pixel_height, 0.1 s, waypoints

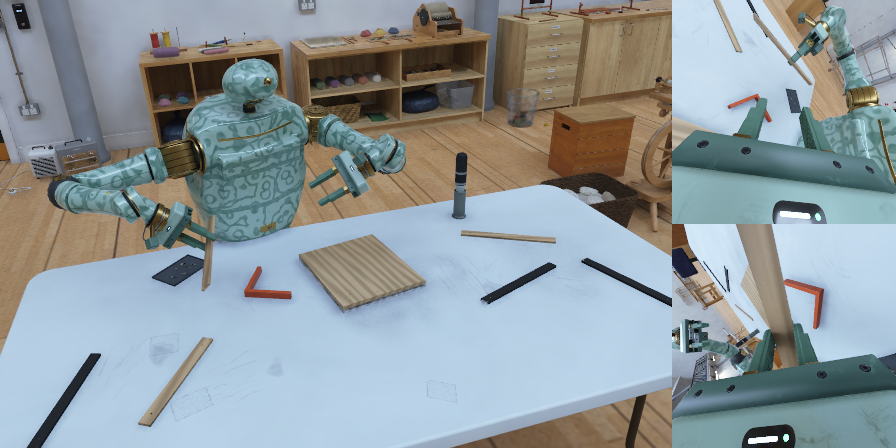R -370 697 1294, 75 63 18, -65 76 3, 27. L -78 604 1355, -89 43 -17, -42 -57 71, 47. Base. Camera 893, -2 46 89, 100 5 0

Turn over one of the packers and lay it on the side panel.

R221231215546527484473 L317194286501499501500 B500500500
